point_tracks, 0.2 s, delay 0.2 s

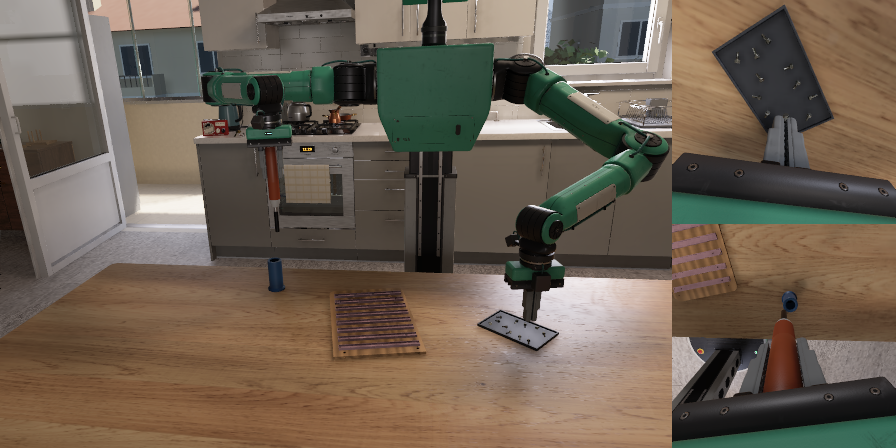R -164 -131 1277, 4 95 32, -100 5 -2, 30. L 426 199 1083, 3 95 31, 100 -4 3, 2. Base. Camera 606, -4 -95 -32
0: (267.8, 125.8, 1.238)
1: (281.3, 172.1, 1.277)
2: (262.1, 173.1, 1.276)
10: (534.2, 263.1, 1.046)
11: (533.9, 313.4, 1.084)
12: (524.1, 313.9, 1.083)
base: (0.000, 0.000, 0.000)

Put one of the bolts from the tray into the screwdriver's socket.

0: (300.6, 120.2, 1.192)
1: (307.6, 168.7, 1.231)
2: (299.6, 169.1, 1.230)
10: (525.5, 246.9, 1.068)
11: (511.9, 296.1, 1.108)
12: (506.3, 296.9, 1.097)
